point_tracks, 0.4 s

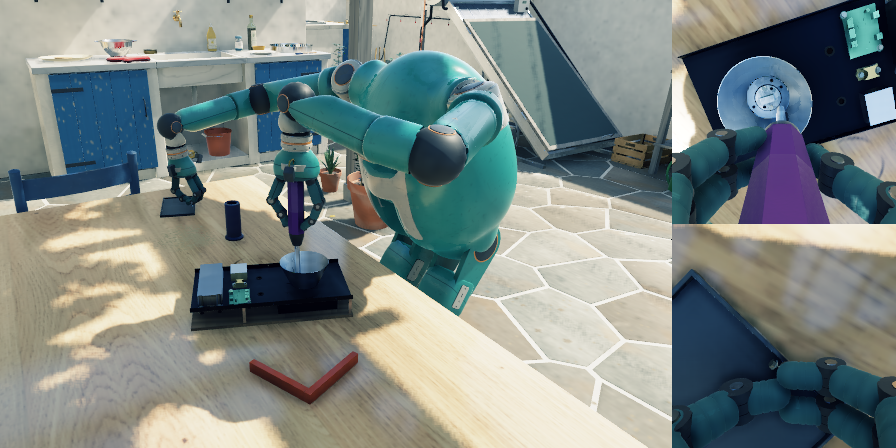R -429 -60 1586, 13 90 42, 88 10 -47, 0, tips 0 -5 128, 12 4 129, -12 4 129. L -80 -7 1076, -3 93 36, -99 -9 15, 22, tips 0 20 145, 12 -19 145, -12 -19 145. Base. Camera 590, 1 -92 -39
0: (179.7, 164.1, 1.536)
1: (187.2, 202.3, 1.591)
2: (192.3, 202.8, 1.582)
3: (0.000, -0.005, 0.128)
4: (0.012, 0.004, 0.129)
5: (-0.012, 0.004, 0.129)
10: (295.4, 161.2, 1.033)
11: (284.8, 218.5, 1.079)
12: (305.2, 220.4, 1.073)
13: (0.000, 0.020, 0.145)
14: (0.012, -0.019, 0.145)
15: (-0.012, -0.019, 0.145)
base: (0.000, 0.000, 0.000)

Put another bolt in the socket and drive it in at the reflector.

0: (179.6, 164.2, 1.536)
1: (187.2, 202.4, 1.591)
2: (192.2, 202.9, 1.582)
3: (0.000, -0.004, 0.127)
4: (0.012, 0.003, 0.129)
5: (-0.012, 0.003, 0.129)
10: (295.5, 164.0, 1.034)
11: (288.6, 221.4, 1.080)
12: (302.0, 222.6, 1.076)
13: (0.000, 0.004, 0.139)
14: (0.012, -0.006, 0.141)
15: (-0.012, -0.009, 0.142)
